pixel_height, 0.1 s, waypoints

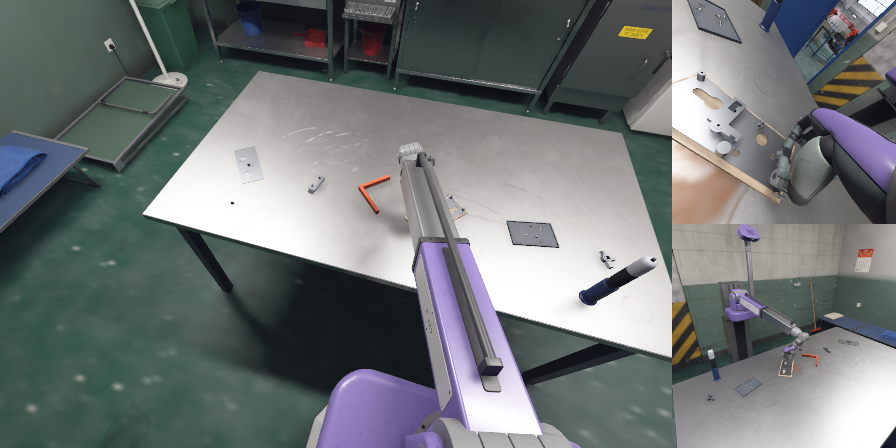R 289 865 626, -2 100 -1, 48 0 -88, 0, tips 18 35 104, 19 59 104, 7 32 70, -8 29 64, -17 31 56. Base. Head 17 55. Camera 894, 0 82 57, 100 0 0

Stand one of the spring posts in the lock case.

R420218029500500500501t500501498i501495497m500499501r500499499l500500501 B500500500 E498499
